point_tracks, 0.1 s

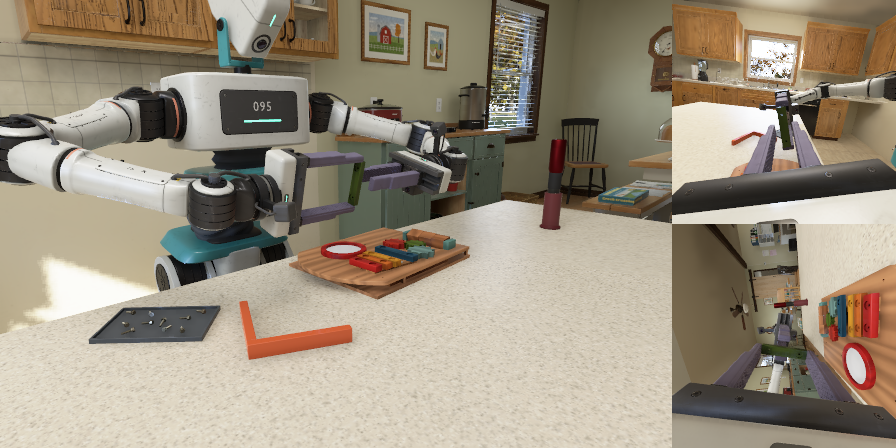R 25 -72 757, 76 -17 63, -15 90 42, 82. L 58 -81 780, -76 18 -63, -63 -42 65, 30. Base. Camera 283, -2 -97 -25
0: (293.2, 190.5, 0.681)
1: (353.7, 154.4, 0.735)
2: (344.4, 208.6, 0.778)
10: (409.6, 171.8, 0.855)
11: (357.7, 173.9, 0.796)
12: (376.3, 183.5, 0.764)
base: (0.000, 0.000, 0.000)

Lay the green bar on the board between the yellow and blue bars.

0: (289.8, 187.9, 0.672)
1: (350.7, 158.3, 0.736)
2: (342.3, 212.3, 0.764)
10: (420.1, 170.2, 0.874)
11: (370.0, 173.3, 0.816)
12: (388.9, 182.0, 0.783)
